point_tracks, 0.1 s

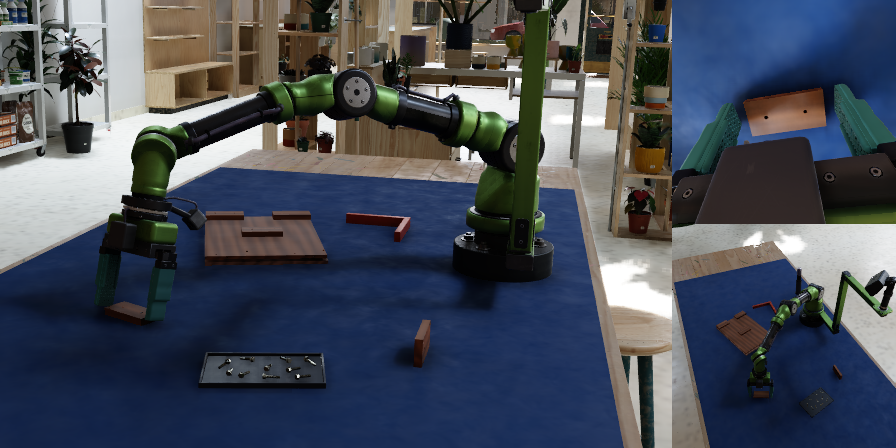R -290 113 1281, -17 99 2, -81 -15 56, 94. Camera 434, 2 -97 -23
0: (142.8, 219.3, 1.279)
1: (157.0, 311.8, 1.249)
2: (101.6, 295.5, 1.313)

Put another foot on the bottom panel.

0: (142.7, 219.1, 1.279)
1: (146.9, 308.5, 1.261)
2: (110.9, 298.0, 1.302)
